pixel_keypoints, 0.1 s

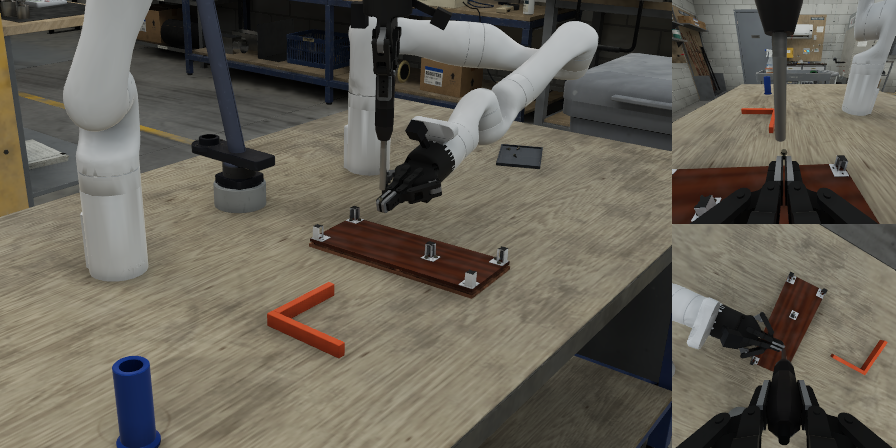R 77 -220 1264, 0 93 38, -21 37 -91, 28. L 89 -40 1361, -61 53 -59, -78 -25 58, 2. Camera 571, 1 -92 -38

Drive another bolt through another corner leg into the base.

R549169502549285492546290512 L591411500548462499556465501
